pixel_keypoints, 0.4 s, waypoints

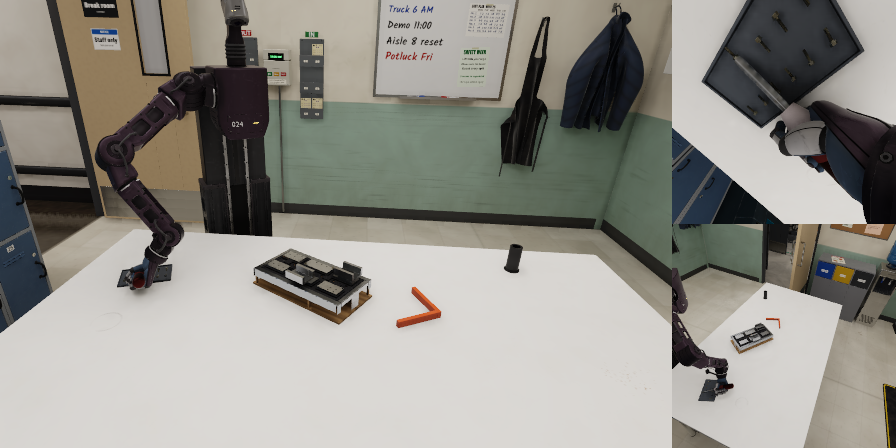R -615 170 1163, -91 32 -26, 20 89 40, 0, tips 31 54 86, 16 28 62, 5 27 62, -7 23 60, -18 23 59. Base. Camera 671, 2 -91 -41

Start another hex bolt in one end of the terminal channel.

R327561499284584501288592501t498509495i501510482m499510484r499512483l499512479 B500500500
